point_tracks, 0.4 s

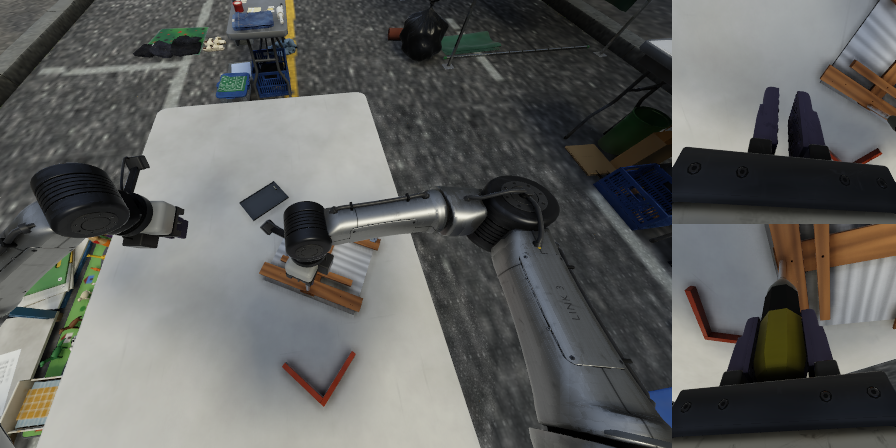R -60 105 507, -8 54 84, 37 -77 53, 32. L -330 10 461, -1 23 97, 100 0 1, 13. Base. Head 0 62. Camera 673, 0 -47 -88
0: (306.9, 245.1, 0.406)
1: (303.3, 279.7, 0.493)
2: (313.3, 259.5, 0.520)
10: (120.7, 211.5, 0.344)
11: (182.7, 227.7, 0.461)
12: (166.6, 227.7, 0.461)
base: (0.000, 0.000, 0.000)
head: (-0.001, 1.083)

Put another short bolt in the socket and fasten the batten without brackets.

0: (329.9, 225.9, 0.436)
1: (317.5, 262.6, 0.515)
2: (320.9, 256.1, 0.529)
10: (120.4, 211.7, 0.344)
11: (182.5, 227.8, 0.461)
12: (166.3, 227.8, 0.460)
head: (-0.004, 1.082)
